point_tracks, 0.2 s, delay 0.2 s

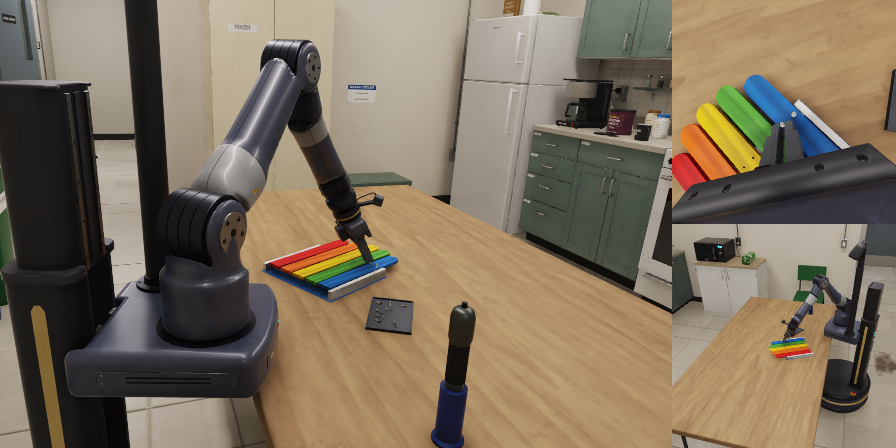R 81 85 1308, 39 83 40, 29 30 -91, 6. Base. Camera 522, 4 -95 -30
0: (348.8, 217.1, 1.260)
1: (364.5, 253.8, 1.320)
2: (368.0, 257.4, 1.296)
base: (0.000, 0.000, 0.000)

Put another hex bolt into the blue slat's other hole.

0: (348.7, 219.1, 1.262)
1: (364.8, 256.1, 1.319)
2: (367.4, 258.9, 1.300)
